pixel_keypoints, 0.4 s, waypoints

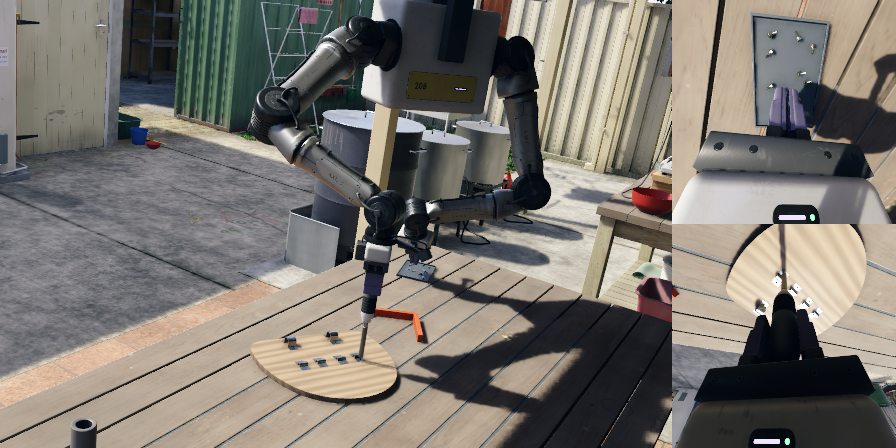R 80 133 1631, -13 95 29, -10 28 -95, 31. L 239 101 2267, 7 73 68, 91 23 -34, 2. Base. Camera 801, 13 -94 -30

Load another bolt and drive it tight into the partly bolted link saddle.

R543517500535592491535598510 L578505500582551499573547500 B500500500
